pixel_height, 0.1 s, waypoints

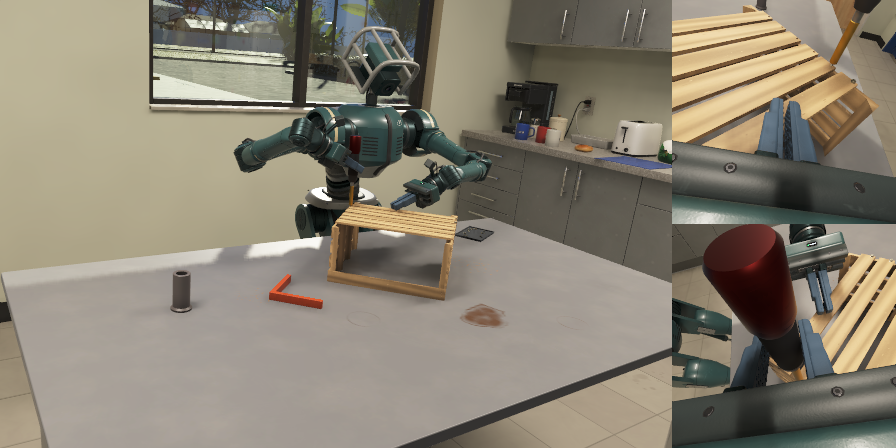R 84 318 1702, 76 48 44, 51 -1 -86, 29. L 212 420 1703, -80 37 -48, -51 1 86, 4. Base. Camera 589, 2 28 96, 100 -8 0

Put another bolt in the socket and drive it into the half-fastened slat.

R355167268501500501471 L395205165500500500503 B500500500
